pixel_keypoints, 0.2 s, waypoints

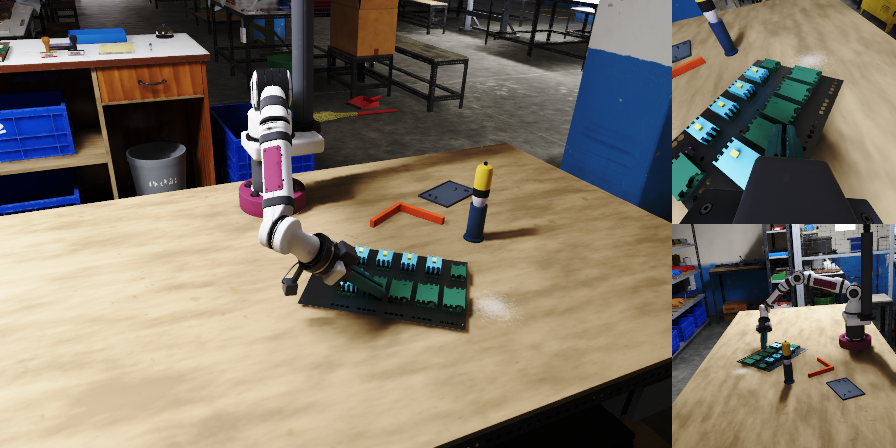R 77 120 1017, 68 44 58, 23 63 -74, 6. Camera 621, 2 -88 -47

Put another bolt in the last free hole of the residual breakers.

R496560502538591500541603504
